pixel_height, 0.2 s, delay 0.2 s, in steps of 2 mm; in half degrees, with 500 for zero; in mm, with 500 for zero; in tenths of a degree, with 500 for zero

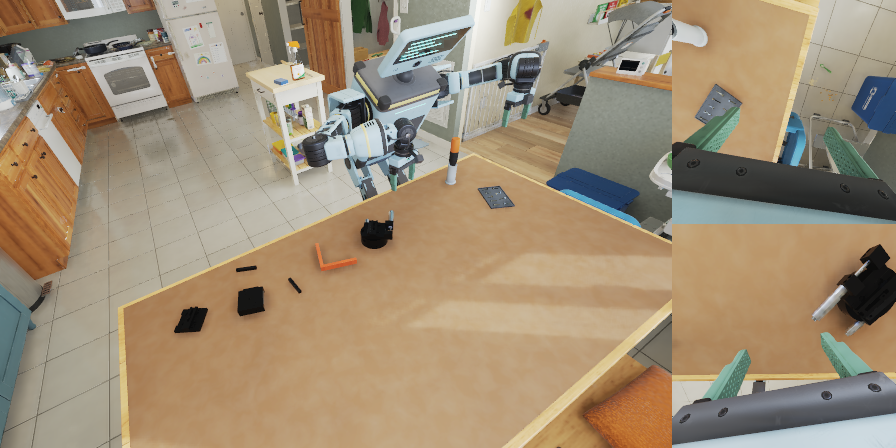R 184 690 1072, 0 100 -1, -74 -1 -67, 92. L 698 609 1352, 0 100 0, 87 0 50, 110. Base. Camera 1617, -7 63 77, 99 11 0

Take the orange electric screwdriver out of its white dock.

R418165479500534499483 L514119504500500500500 B500500500
